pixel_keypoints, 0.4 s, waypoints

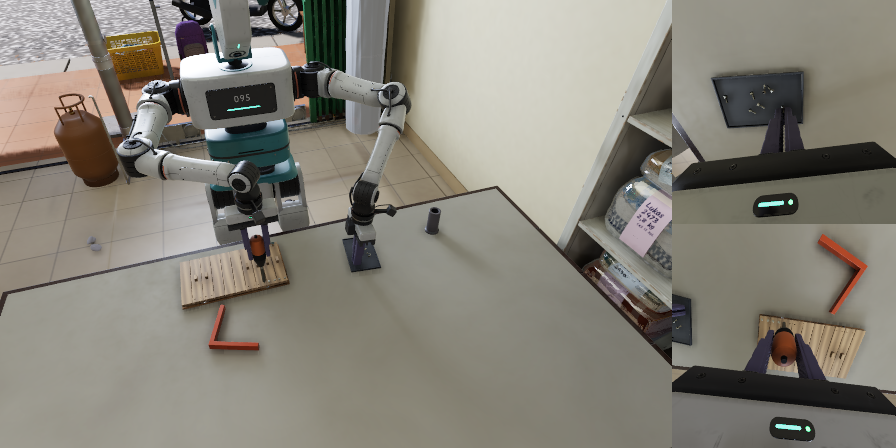R -216 80 1202, 1 75 66, -96 21 -21, 38. L 65 113 1358, -6 76 64, 26 63 -73, 4. Base. Camera 1761, -2 -75 -66

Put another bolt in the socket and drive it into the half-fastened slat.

R416492499431538498414544500 L523510501520555503518550498
